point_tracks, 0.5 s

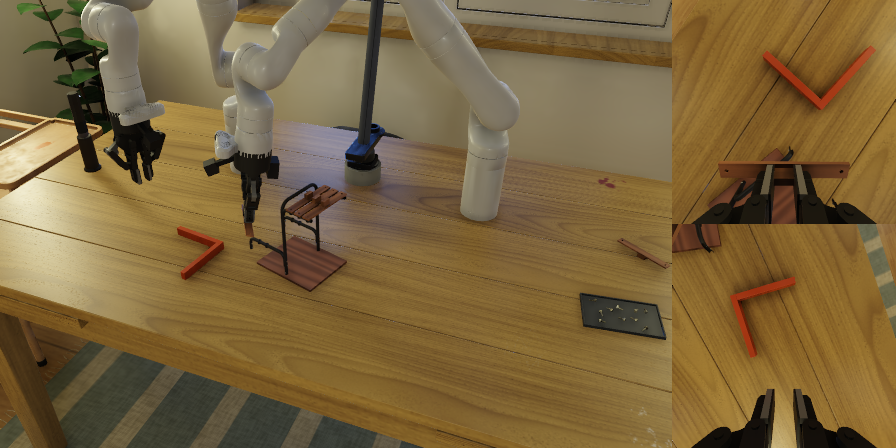R -416 -113 1255, 1 83 56, -72 39 -57, 17. L -184 -32 1244, -14 84 53, -21 -55 81, 17. Camera 814, -1 -82 -57
0: (129.2, 117.8, 1.188)
1: (148.3, 167.0, 1.266)
2: (132.6, 172.9, 1.245)
10: (251.5, 157.2, 1.180)
11: (247.3, 203.4, 1.259)
12: (249.0, 212.6, 1.229)

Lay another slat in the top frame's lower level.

0: (129.2, 117.9, 1.188)
1: (148.4, 167.1, 1.266)
2: (132.7, 173.0, 1.245)
10: (263.8, 153.2, 1.207)
11: (276.2, 203.2, 1.270)
12: (270.9, 207.3, 1.255)
